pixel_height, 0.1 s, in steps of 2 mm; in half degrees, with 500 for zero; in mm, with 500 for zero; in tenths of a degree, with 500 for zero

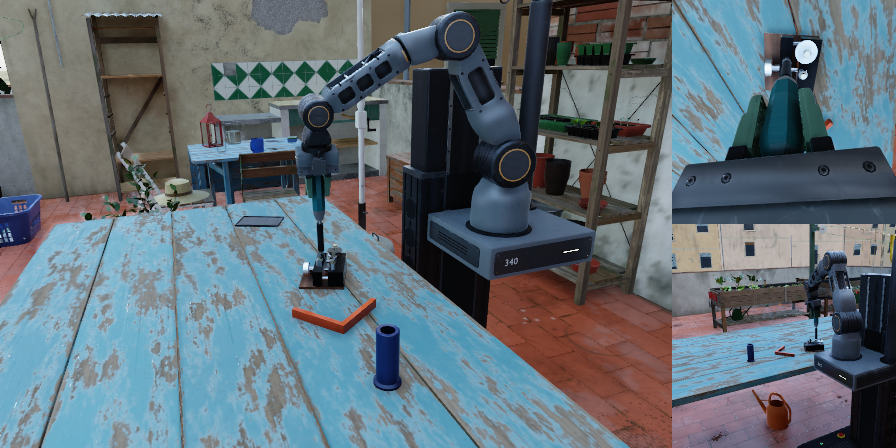R -51 291 1109, -2 98 17, 99 -1 16, 29. Base. Camera 1277, -1 32 95, 100 3 0

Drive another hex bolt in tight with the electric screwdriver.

R317191490500500500471 B500500500
